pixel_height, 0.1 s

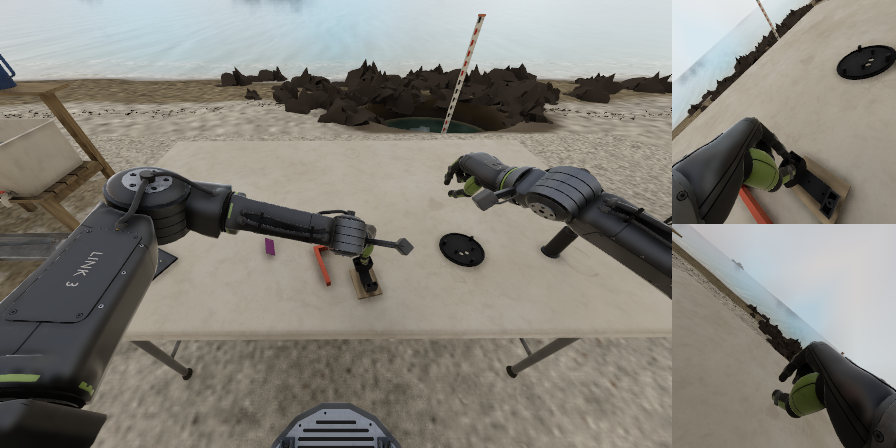R 271 336 458, -13 87 48, -22 -50 84, 5, tips 15 33 124, 16 62 125, 6 44 74, -10 41 66, -21 39 59. L 78 505 381, 8 100 1, -28 3 -96, 1, tips 15 -34 124, 16 -57 126, 6 -44 69, -10 -41 61, -21 -40 56. Base. Head 0 45. Camera 578, 0 71 71, 100 0 0

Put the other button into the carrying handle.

R450186242500500500501t500500500i499500500m500500500r500500499l500500500 L365256072500500500499t500496499i500504499m500500500r500500500l500500500 B500500500
